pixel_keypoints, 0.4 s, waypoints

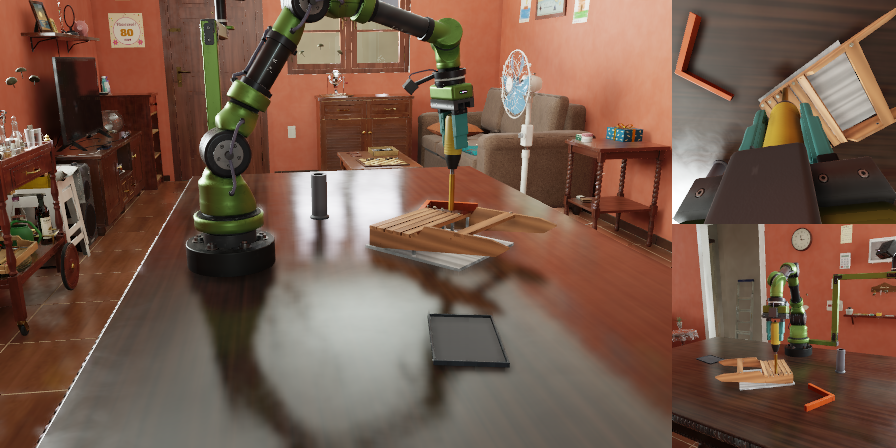R 256 -177 1292, 14 94 30, 36 23 -90, 37. Camera 382, -2 -96 -27

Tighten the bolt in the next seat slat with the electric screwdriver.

R612291500611373497622377504
